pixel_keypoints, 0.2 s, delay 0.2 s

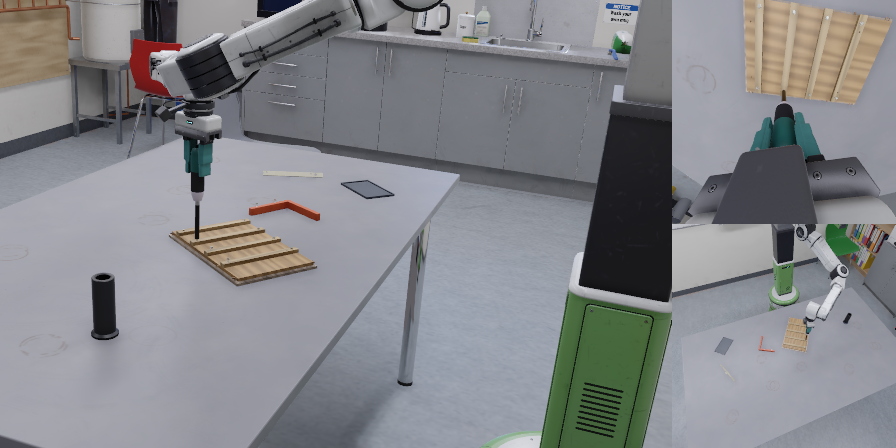R -304 -122 1723, -7 94 34, 81 25 -53, 31. Base. Camera 682, 7 -94 -34

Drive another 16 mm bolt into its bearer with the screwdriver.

R362339501359418496365421506
